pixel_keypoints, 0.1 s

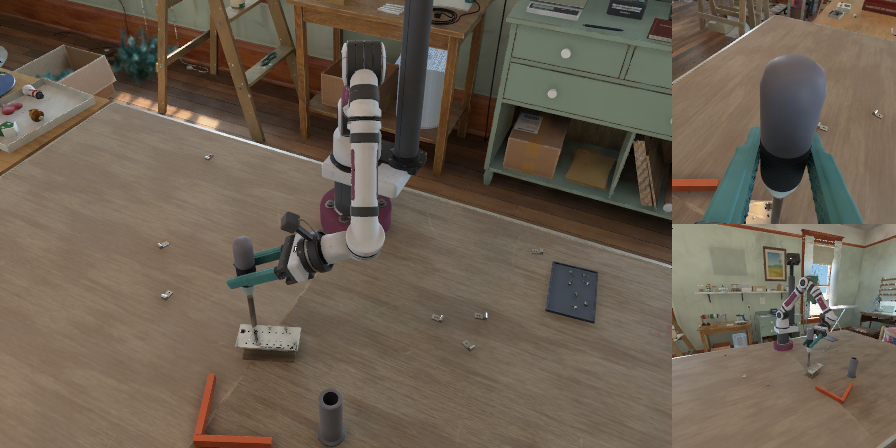R -171 86 1050, -89 25 38, 13 -66 74, 34. Camera 1718, -1 -75 -67

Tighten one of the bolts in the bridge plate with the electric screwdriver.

R461549500401578512404566488
